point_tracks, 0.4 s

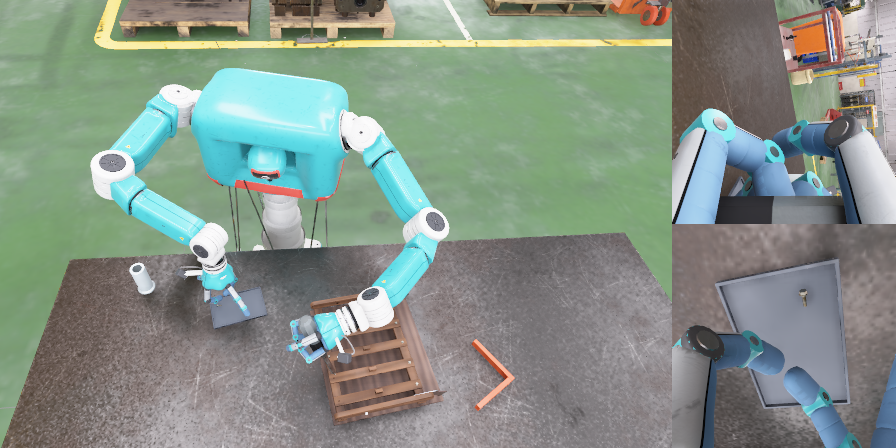R -306 198 1186, -2 73 68, 63 -52 58, 5, tips 0 -9 111, 94 0 110, 0 10 111, -96 0 108. L -105 273 956, -91 41 -8, 2 -14 -99, 0, tips 0 -1 114, 5 0 76, 0 -10 75, -8 0 75. Base. Camera 1105, 4 -65 -76
0: (214.7, 266.7, 1.104)
1: (218.3, 299.0, 1.178)
2: (225.6, 293.2, 1.193)
3: (0.000, -0.009, 0.111)
4: (0.094, 0.000, 0.110)
5: (0.000, 0.010, 0.111)
6: (-0.096, 0.000, 0.108)
10: (336.6, 323.9, 0.966)
11: (286.4, 348.4, 0.946)
12: (287.2, 347.1, 0.966)
13: (0.000, -0.001, 0.114)
14: (0.005, 0.000, 0.076)
15: (0.000, -0.010, 0.075)
16: (-0.008, 0.000, 0.075)
base: (0.000, 0.000, 0.000)

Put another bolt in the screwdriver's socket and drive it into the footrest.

0: (212.5, 274.1, 1.122)
1: (218.4, 303.0, 1.203)
2: (221.3, 295.2, 1.220)
4: (0.096, 0.000, 0.109)
10: (336.4, 323.3, 0.965)
11: (286.2, 347.9, 0.945)
12: (287.1, 346.7, 0.965)
13: (0.003, -0.001, 0.113)
14: (0.021, -0.002, 0.017)
15: (0.004, -0.022, 0.018)
16: (-0.022, -0.004, 0.017)
